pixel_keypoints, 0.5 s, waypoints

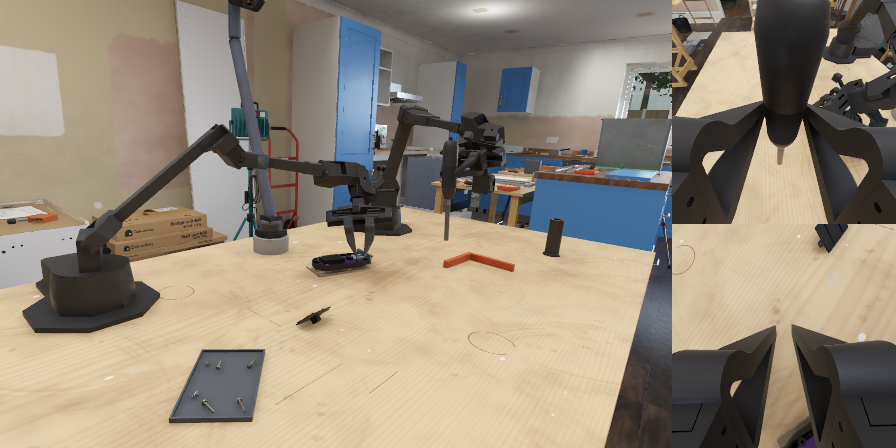R 54 65 857, 1 90 -44, -99 6 10, 14. L 250 -109 851, -69 52 -50, -65 -16 74, 32. Camera 337, 4 -97 -23

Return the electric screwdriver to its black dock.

R536476359539561358526561369 L669378539649412510671412528
